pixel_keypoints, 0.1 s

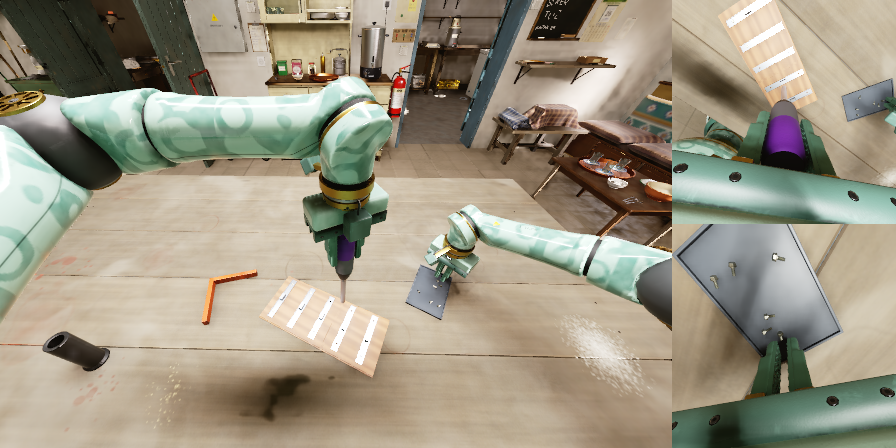R 310 150 657, 4 71 71, -64 -53 56, 9. L 14 51 381, 1 74 68, 91 -28 30, 33. Base. Camera 1342, 0 -73 -68

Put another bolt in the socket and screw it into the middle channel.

R617538504609583499598570507 L509456497519536494496548502 B500500500
